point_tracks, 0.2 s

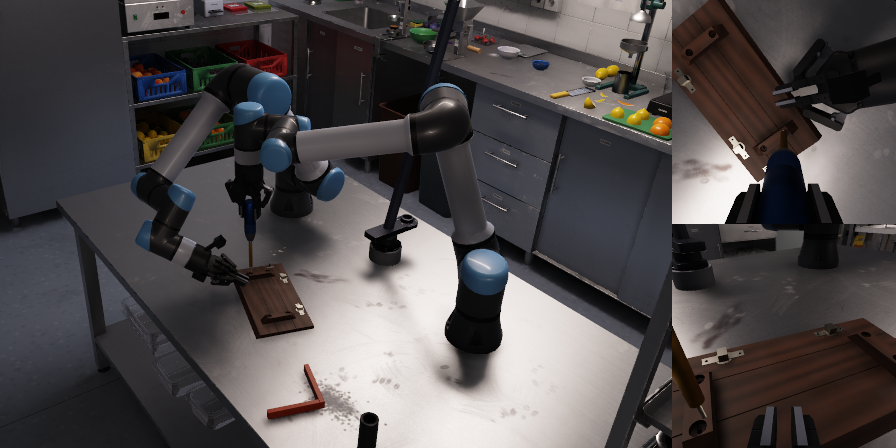R -269 152 1881, 87 45 23, -3 50 -87, 10. L -234 -38 1838, -5 87 50, -96 -18 22, 32. Camera 1892, 5 -87 -50
0: (198.9, 259.0, 1.854)
1: (239.1, 274.7, 1.894)
2: (237.4, 280.8, 1.868)
10: (248.2, 168.9, 1.778)
11: (239.9, 207.3, 1.843)
12: (257.9, 210.7, 1.832)

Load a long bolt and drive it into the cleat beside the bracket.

0: (201.7, 259.0, 1.856)
1: (240.1, 277.3, 1.900)
2: (238.4, 283.4, 1.873)
10: (248.2, 170.8, 1.786)
11: (241.5, 209.2, 1.851)
12: (256.0, 211.9, 1.842)
